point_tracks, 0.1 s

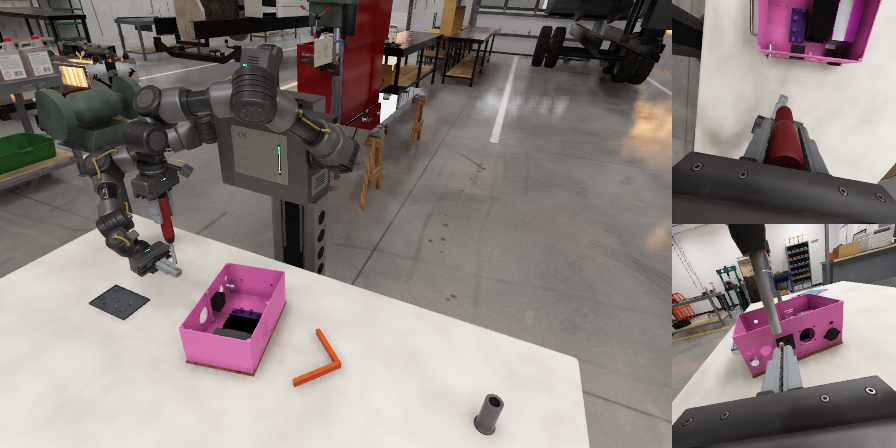R -463 139 1088, 88 40 -26, -43 46 -78, 2. L -450 -24 983, -4 85 53, -31 50 -81, 35. Base. Camera 838, 4 -85 -53
0: (144.0, 253.8, 1.119)
1: (178.0, 268.9, 1.096)
2: (172.2, 273.1, 1.079)
10: (153.1, 171.8, 0.919)
11: (155.8, 219.0, 0.961)
12: (170.0, 209.0, 1.005)
base: (0.000, 0.000, 0.000)

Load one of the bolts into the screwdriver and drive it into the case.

0: (143.1, 251.3, 1.116)
1: (176.9, 266.6, 1.093)
2: (171.5, 270.5, 1.077)
10: (153.2, 171.3, 0.919)
11: (157.5, 217.4, 0.966)
12: (168.5, 209.7, 1.000)
